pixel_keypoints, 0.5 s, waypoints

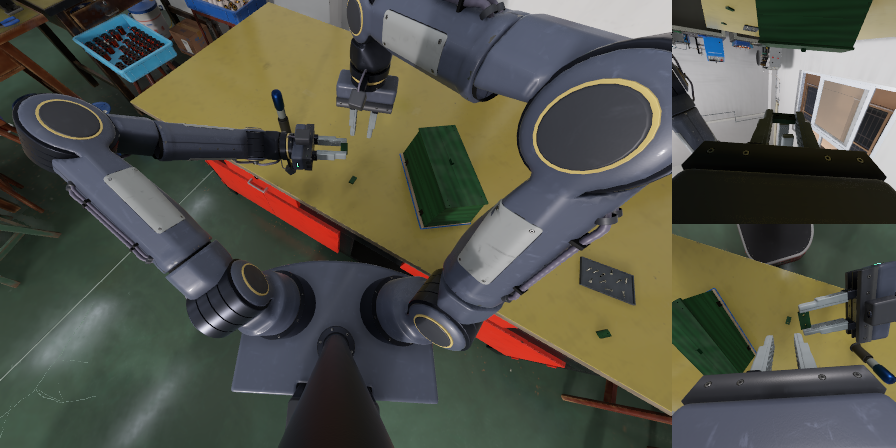R 60 -219 525, 0 39 92, -98 -18 8, 28. L 15 -192 574, 100 5 0, 4 -92 38, 31. Base. Camera 1469, 0 -39 -92

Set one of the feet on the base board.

R512300531518370527500370521 L459383499506377495506396501 B500500500
